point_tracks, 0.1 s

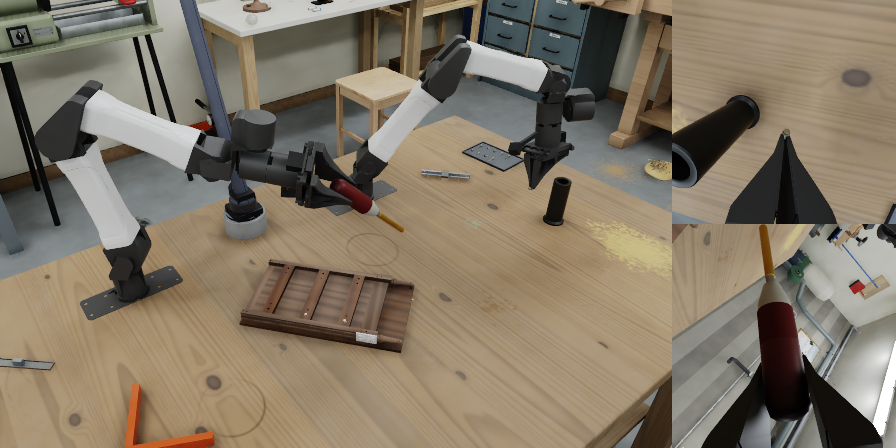R 21 -57 1035, 98 18 2, 16 -91 37, 35. L 473 -95 1359, 9 90 42, -52 -31 79, 2. Camera 782, -2 -82 -58
0: (282.3, 179.9, 1.034)
1: (344.3, 205.4, 1.025)
2: (349.0, 178.6, 1.046)
10: (534.1, 135.1, 1.309)
11: (527.9, 182.2, 1.368)
12: (535.2, 184.6, 1.350)

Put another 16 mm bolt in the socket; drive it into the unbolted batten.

0: (282.2, 179.8, 1.033)
1: (344.4, 204.1, 1.026)
2: (348.7, 179.7, 1.045)
10: (530.6, 140.7, 1.277)
11: (523.2, 189.6, 1.331)
12: (530.4, 191.9, 1.315)
